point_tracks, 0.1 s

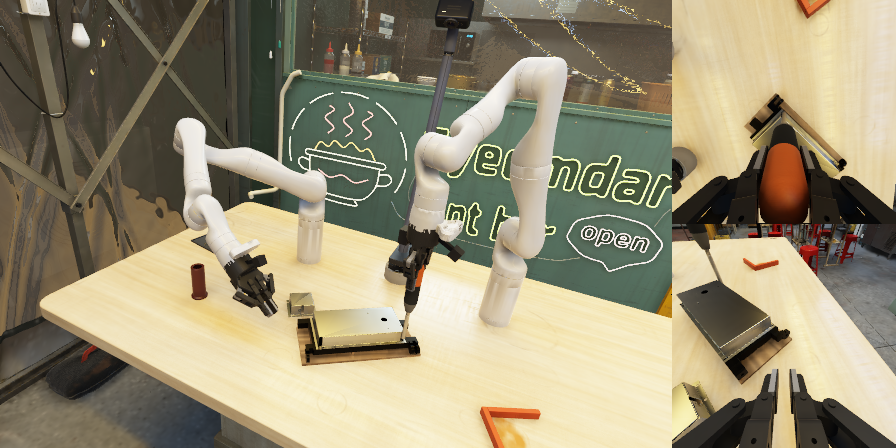R -176 213 995, 60 79 -15, -58 30 -76, 12. L 190 130 930, -8 91 42, -56 30 -77, 35. Camera 1484, 8 -91 -42
0: (240.7, 268.0, 1.013)
1: (271.4, 302.4, 1.008)
2: (262.5, 308.2, 0.983)
10: (422.8, 232.4, 0.880)
11: (409.1, 281.7, 0.909)
12: (418.3, 272.4, 0.951)

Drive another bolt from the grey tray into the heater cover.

0: (240.7, 268.0, 1.013)
1: (271.4, 302.4, 1.008)
2: (262.6, 308.1, 0.983)
10: (422.4, 232.5, 0.881)
11: (409.6, 280.8, 0.914)
12: (417.3, 273.1, 0.949)
